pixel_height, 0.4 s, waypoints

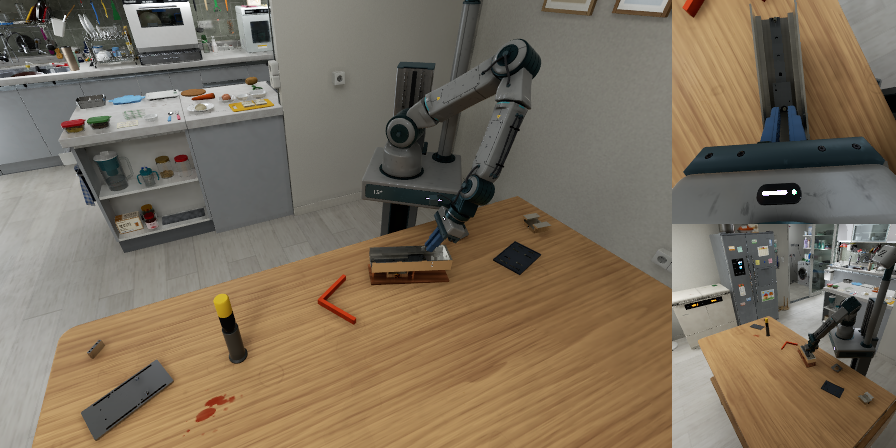R 281 694 831, -44 90 3, -2 -4 100, 11. Base. Camera 811, -1 59 81, 100 2 0

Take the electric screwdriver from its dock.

R432231169500500500500 B500500500
